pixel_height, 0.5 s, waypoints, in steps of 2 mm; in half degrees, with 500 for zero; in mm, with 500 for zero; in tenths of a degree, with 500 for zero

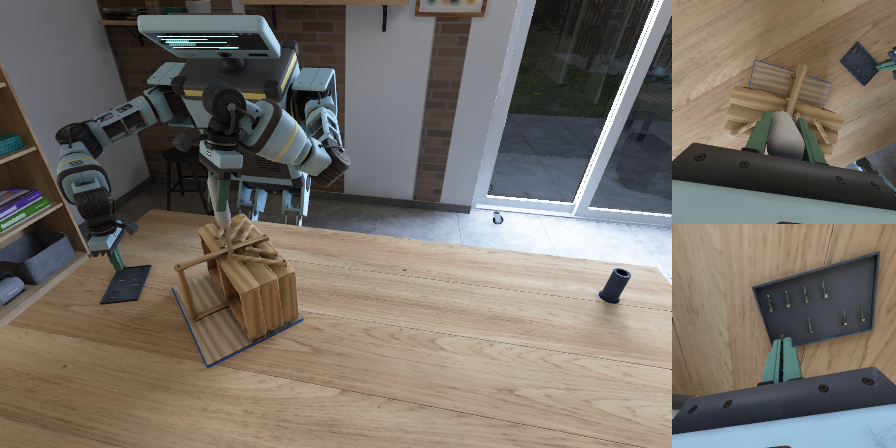R -638 675 827, 0 100 0, 15 0 -99, 2. L -258 385 685, -20 97 -16, -61 1 80, 33. Base. Camera 1468, 0 54 84, 100 0 0

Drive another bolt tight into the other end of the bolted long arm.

R118264397500500500502 L217201542500500501467 B500500500
